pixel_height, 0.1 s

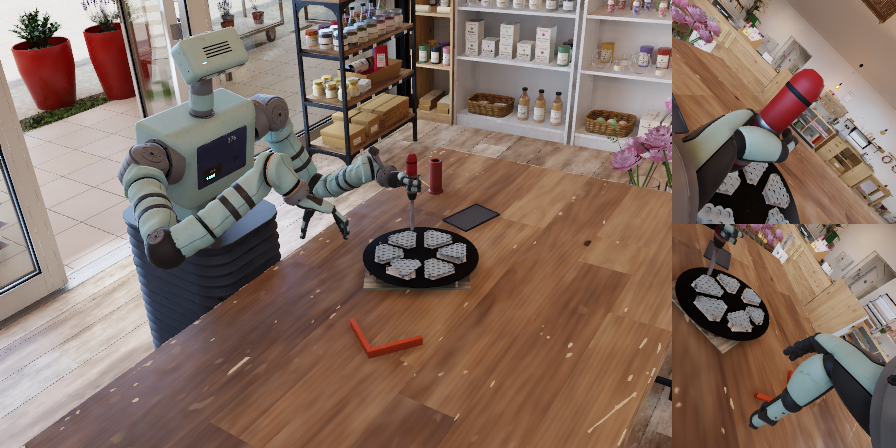R -82 790 1396, 1 100 0, 100 -1 -3, 81, tips 13 -11 103, 18 87 105, 3 89 105. L 151 816 1649, 6 0 -100, -99 -8 -6, 0, tips 29 -53 86, 17 -30 58, 5 -30 57. Base. Camera 1007, -3 48 88, 100 7 0

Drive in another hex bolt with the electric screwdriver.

R323233217t500500500i500501499m500500500 L413189192500500500500t499497499i501492490m500492491 B500500500
